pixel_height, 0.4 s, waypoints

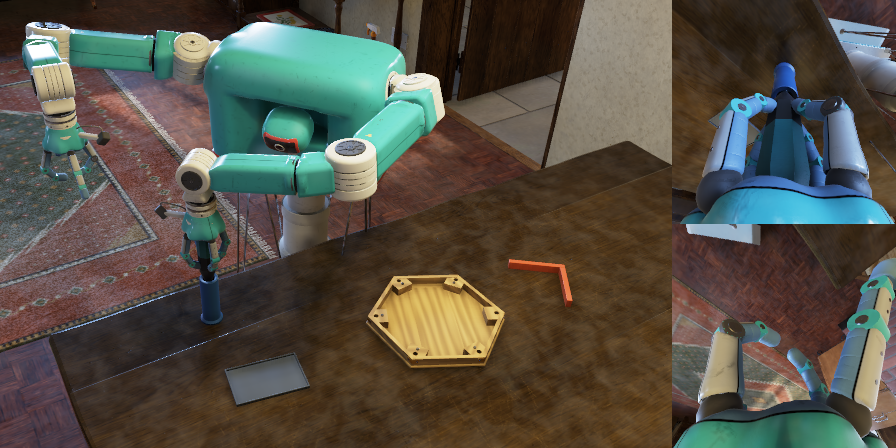R -515 825 1287, 0 100 -1, -85 0 -53, 16, tips 0 -15 111, 95 0 110, 0 15 111, -96 0 109. L -228 944 1176, 2 100 0, -54 1 84, 26, tips 0 20 121, 19 0 122, 0 -20 122, -20 0 122. Base. Camera 1104, 2 58 81, 100 -4 0

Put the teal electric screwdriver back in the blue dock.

R071176280500500500501t500500500i503500497m500500500r500500501 L207262153499500501485t500472482i459497465m501541466r541497466 B500500500
